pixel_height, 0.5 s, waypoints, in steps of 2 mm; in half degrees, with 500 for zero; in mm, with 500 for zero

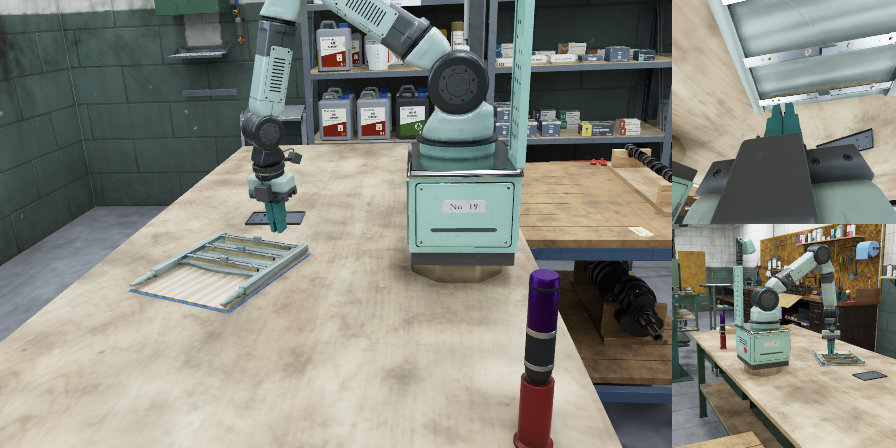R -151 451 1289, 6 99 12, -90 0 43, 6. Camera 1284, -2 33 94, 100 5 0

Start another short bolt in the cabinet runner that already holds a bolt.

R279235406511504495501
